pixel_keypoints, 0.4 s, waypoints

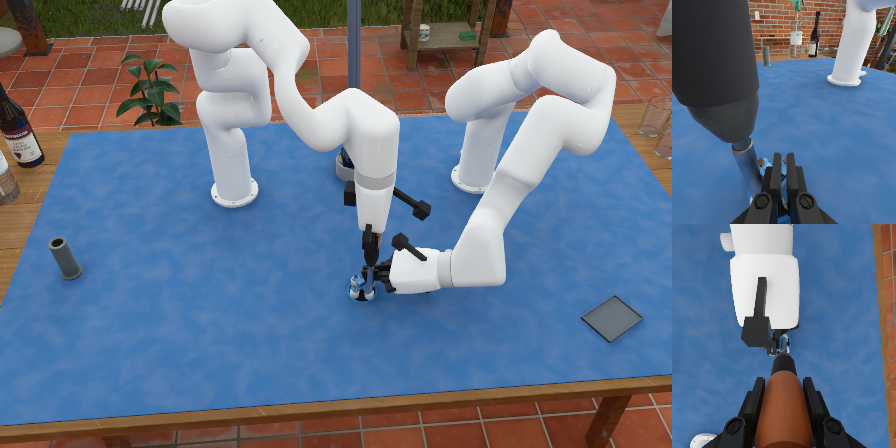R 73 18 1154, 1 70 71, -22 70 -68, 38. L 85 109 1281, -93 7 36, 22 -69 69, 5. Camera 1045, 0 -70 -71

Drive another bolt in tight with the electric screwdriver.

R536448501536502498532528504 L589568500538563502536579499
